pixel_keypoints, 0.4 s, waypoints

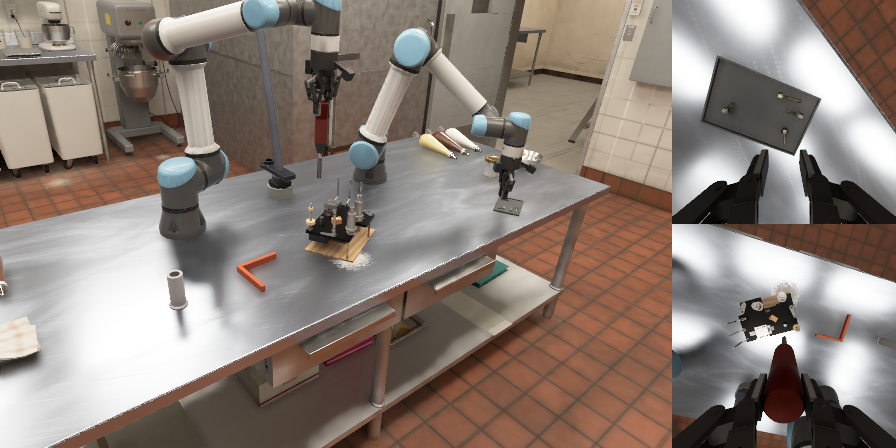R -39 -334 1342, -6 89 46, -60 34 -73, 37. L 636 -121 1801, -4 88 47, -7 46 -88, 34. Camera 775, 4 -89 -46

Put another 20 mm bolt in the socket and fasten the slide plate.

R487256500487321490483323509 L672406500666453506665449494
